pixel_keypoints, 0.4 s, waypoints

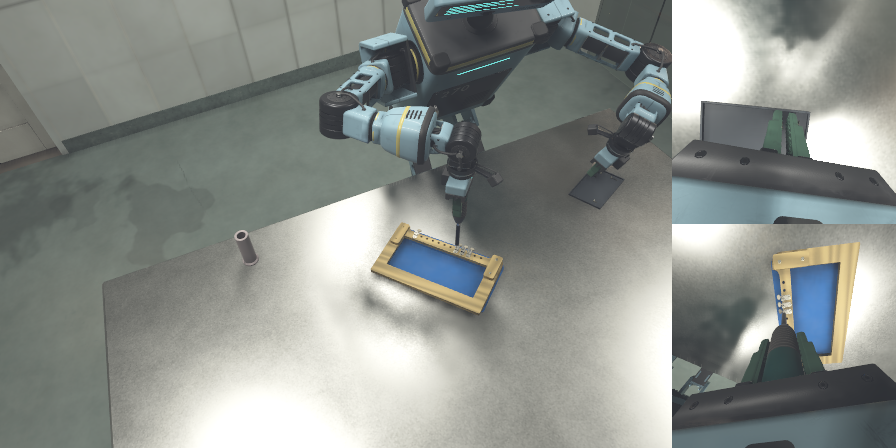R 312 -45 1336, 13 66 74, -40 72 -57, 36. L 770 -159 1581, -10 43 90, 76 -54 35, 8. Base. Camera 1197, -12 -65 -75

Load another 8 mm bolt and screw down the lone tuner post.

R623422503623469495620478510 L777388503758417504751426502 B500500500
